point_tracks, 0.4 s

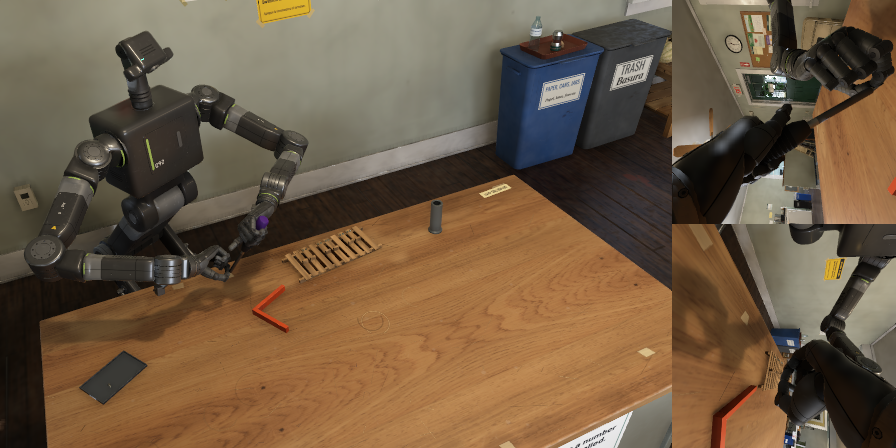R -302 143 1720, 78 43 46, -7 -66 75, 0, tips 18 40 107, 19 52 108, 7 45 63, -10 43 56, -22 42 51. L -208 76 1607, 31 90 -31, 78 -6 62, 0, tips 64 -96 79, 21 -29 73, 5 -27 63, -11 -25 57, -29 -45 74. Base. Camera 2001, -5 -80 -59
0: (193.4, 255.6, 1.665)
1: (230.1, 274.9, 1.712)
2: (230.5, 269.9, 1.727)
3: (0.018, 0.040, 0.107)
4: (0.019, 0.052, 0.108)
5: (0.007, 0.045, 0.063)
6: (-0.010, 0.043, 0.056)
7: (-0.022, 0.042, 0.051)
10: (246.2, 211.6, 1.643)
11: (261.2, 251.0, 1.613)
12: (254.8, 251.7, 1.601)
13: (0.064, -0.096, 0.079)
14: (0.021, -0.029, 0.073)
15: (0.005, -0.027, 0.063)
16: (-0.011, -0.025, 0.057)
17: (-0.029, -0.045, 0.074)
base: (0.000, 0.000, 0.000)

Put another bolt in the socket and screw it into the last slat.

0: (193.3, 261.8, 1.648)
1: (230.7, 274.6, 1.714)
2: (229.7, 269.3, 1.727)
3: (0.019, 0.054, 0.099)
4: (0.023, 0.034, 0.091)
10: (250.9, 212.1, 1.650)
11: (258.5, 252.0, 1.605)
12: (251.6, 251.5, 1.594)
13: (0.064, -0.096, 0.080)
14: (0.022, -0.029, 0.069)
15: (0.005, -0.028, 0.061)
16: (-0.011, -0.026, 0.054)
